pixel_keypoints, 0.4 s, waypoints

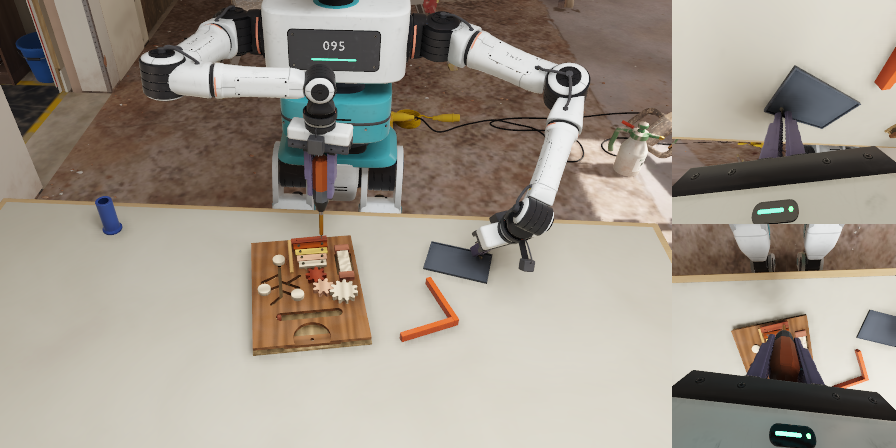R -34 -76 1296, -1 75 66, 97 16 -17, 33. L 338 61 1381, -19 29 94, -94 22 -26, 6. Base. Camera 975, 0 -75 -66

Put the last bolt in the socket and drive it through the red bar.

R485382501475448500494453502 L664511496636536496647531497 B500500500
